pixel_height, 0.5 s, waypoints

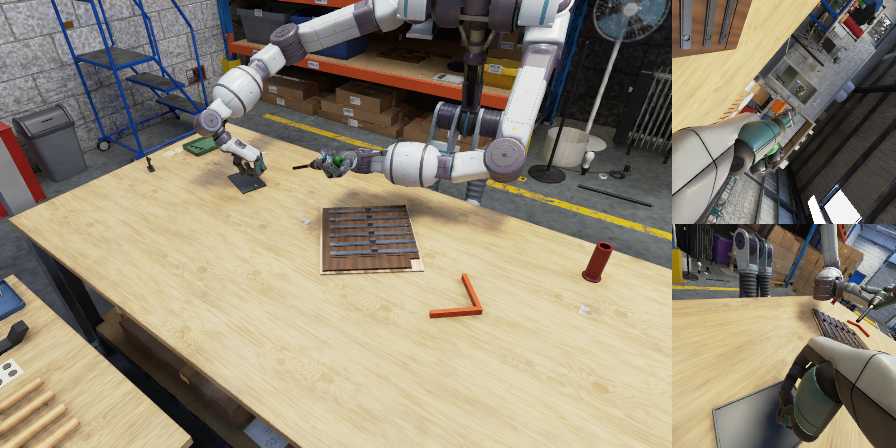R -334 817 1390, 2 100 7, 96 0 -27, 0, tips 24 50 133, 28 65 135, 9 55 84. L -48 549 1113, -43 -86 -26, 36 -43 82, 0, tips 85 -117 98, 32 -63 104, 7 -55 95. Base. Camera 844, -2 60 80, 100 3 0

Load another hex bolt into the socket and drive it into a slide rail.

R253173043514527501500t499502499i501499500m500500500 L323142296500500500500t498499500i500501496m500499497 B500500500
